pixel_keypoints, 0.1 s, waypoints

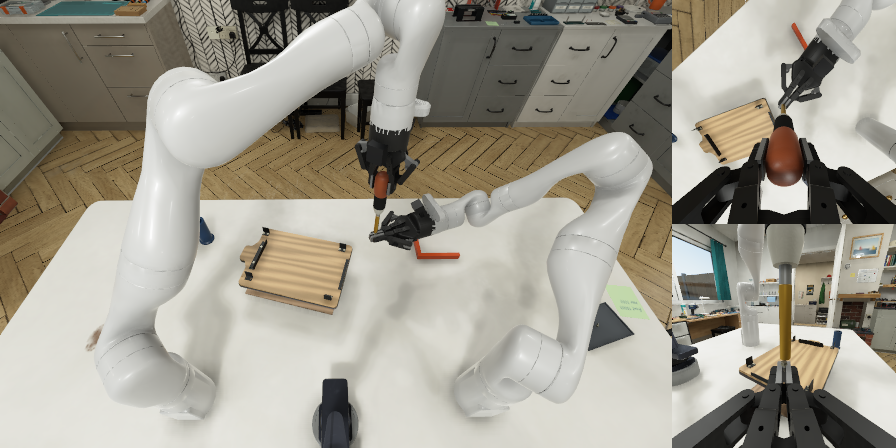R 113 31 810, -95 24 -20, -32 -73 60, 1. L 100 -92 654, 1 65 76, 83 42 -37, 34. Camera 1581, 0 -63 -77

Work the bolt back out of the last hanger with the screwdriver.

R581499499542518502541513497 L552363500549438510541433491
